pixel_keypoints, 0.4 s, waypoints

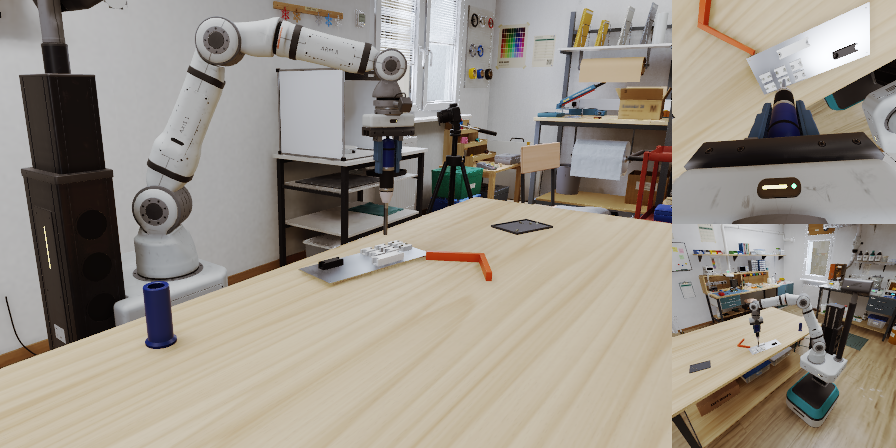R 118 -130 1194, 0 97 25, -92 9 -37, 33. Base. Camera 1147, 0 -97 -25

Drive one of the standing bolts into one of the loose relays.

R560341524563419519556420529 B500500500
